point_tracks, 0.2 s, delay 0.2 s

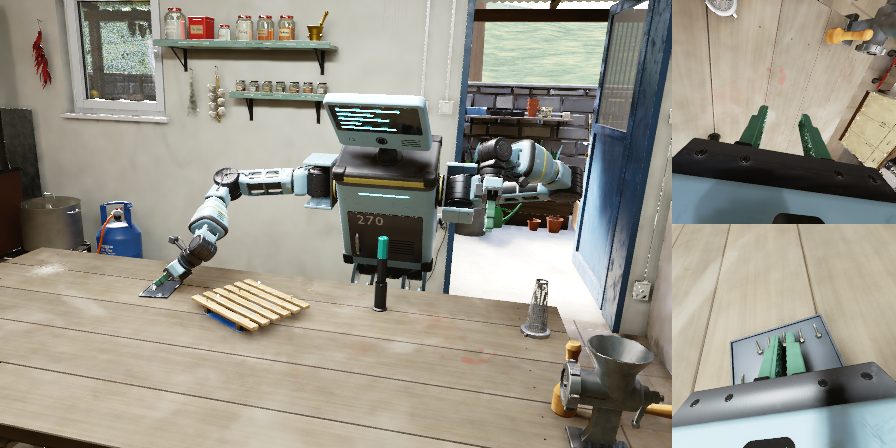R -597 196 1769, -78 56 28, 16 -25 95, 8. L 412 6 1409, -12 98 -16, -21 -18 -96, 44. Base. Camera 691, 3 -96 -26
0: (183.1, 261.8, 1.735)
1: (156.4, 282.6, 1.755)
2: (160.5, 279.6, 1.782)
10: (491.2, 182.0, 1.428)
11: (488.7, 222.9, 1.378)
12: (486.9, 227.1, 1.439)
base: (0.000, 0.000, 0.000)

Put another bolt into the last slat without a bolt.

0: (183.5, 254.0, 1.726)
1: (158.1, 275.5, 1.751)
2: (160.9, 273.4, 1.770)
10: (491.3, 182.0, 1.428)
11: (488.7, 222.9, 1.378)
12: (487.0, 227.1, 1.440)
